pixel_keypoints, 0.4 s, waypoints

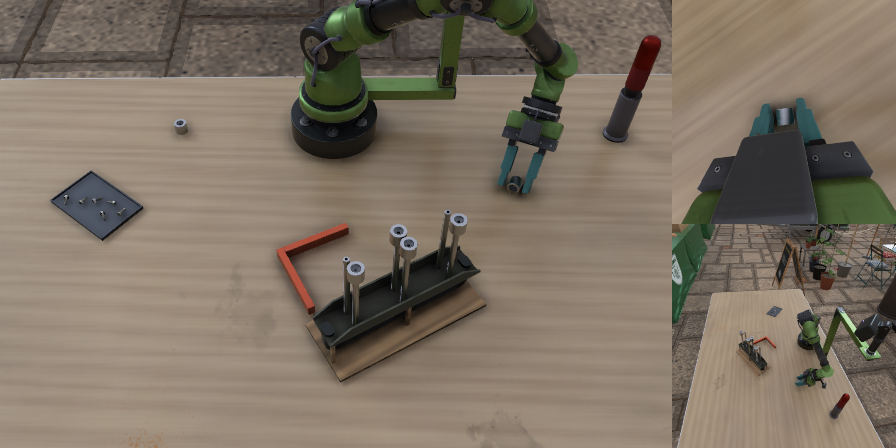R 326 -76 1262, -27 93 23, -89 -33 30, 35. Camera 956, -2 -63 -78

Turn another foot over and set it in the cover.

R699342500686442502667432498
